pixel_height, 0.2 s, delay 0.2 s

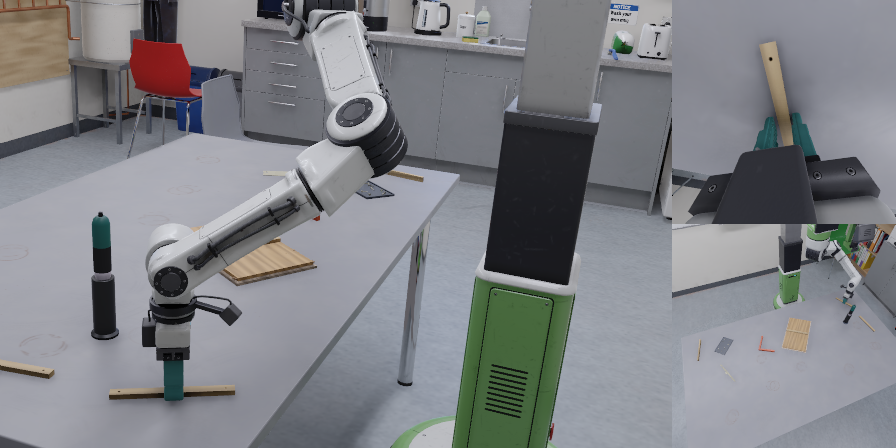R -209 667 1059, 0 100 0, -18 0 98, 24. Base. Camera 682, 2 34 94, 100 -7 0

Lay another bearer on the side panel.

R173386015500500500488 B500500500
